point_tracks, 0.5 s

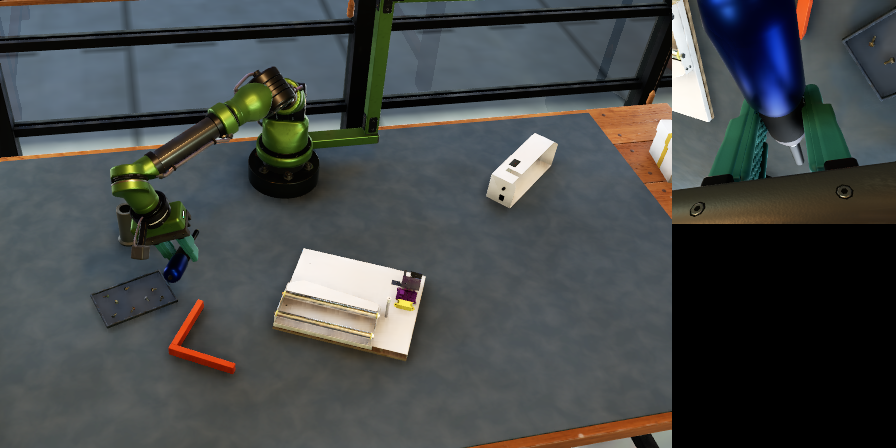R -289 58 1527, 28 60 75, -96 22 17, 29. Camera 1243, 7 -73 -68
0: (154.5, 215.1, 1.437)
1: (194.6, 250.8, 1.523)
2: (170.5, 256.4, 1.532)

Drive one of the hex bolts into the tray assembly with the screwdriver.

0: (207.0, 205.1, 1.439)
1: (246.6, 236.4, 1.525)
2: (238.5, 243.3, 1.525)
